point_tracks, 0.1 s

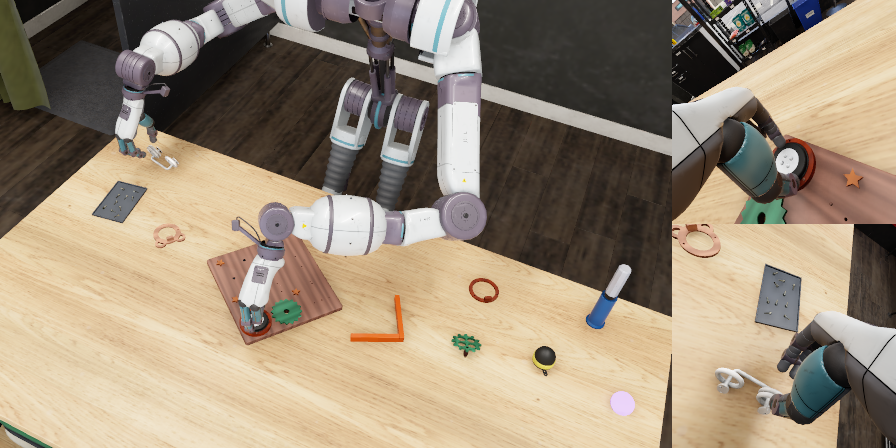R -570 -237 2005, 16 43 89, -59 76 -26, 35, tips 21 30 153, 30 85 154, 6 86 155. L -197 224 1632, -6 69 72, 21 -70 69, 27, tips 21 -26 153, 22 -91 154, 8 -55 83. Base. Camera 2149, 5 -69 -72
0: (127.6, 121.3, 1.898)
1: (151.0, 137.5, 2.012)
2: (138.9, 150.7, 1.998)
3: (0.021, 0.030, 0.153)
4: (0.030, 0.085, 0.154)
5: (0.006, 0.086, 0.155)
10: (252.8, 283.8, 1.546)
11: (257.0, 307.2, 1.648)
12: (251.5, 322.3, 1.616)
13: (0.021, -0.026, 0.153)
14: (0.022, -0.091, 0.154)
15: (0.008, -0.055, 0.083)
base: (0.000, 0.000, 0.000)

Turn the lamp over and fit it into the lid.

0: (127.5, 121.4, 1.898)
1: (150.9, 137.5, 2.012)
2: (138.9, 150.7, 1.998)
3: (0.022, 0.031, 0.153)
5: (0.006, 0.085, 0.155)
10: (253.2, 284.4, 1.548)
11: (256.5, 310.0, 1.645)
12: (252.9, 320.3, 1.623)
13: (0.022, -0.029, 0.152)
14: (0.023, -0.087, 0.154)
